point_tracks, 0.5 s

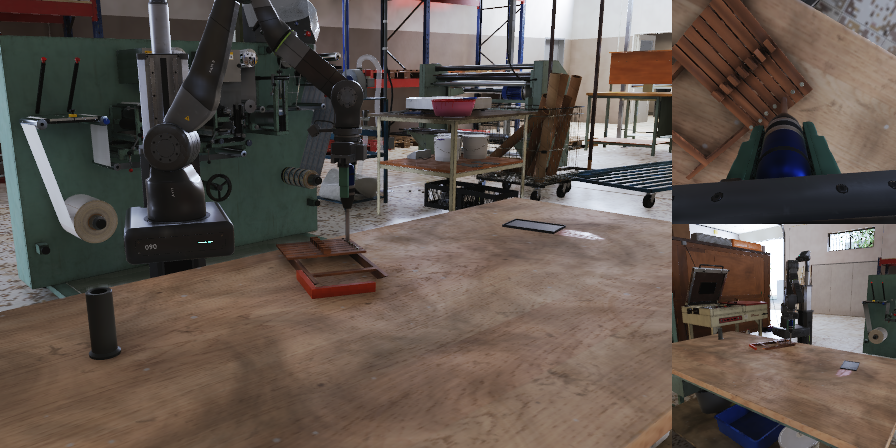R 27 -79 1507, 1 98 22, 32 -21 92, 36. Base. Camera 420, -1 -97 -23
0: (346.3, 140.2, 1.480)
1: (342.8, 192.1, 1.481)
2: (349.9, 188.3, 1.533)
base: (0.000, 0.000, 0.000)

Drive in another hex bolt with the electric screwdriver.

0: (345.9, 142.5, 1.481)
1: (343.1, 194.1, 1.487)
2: (349.0, 190.9, 1.529)
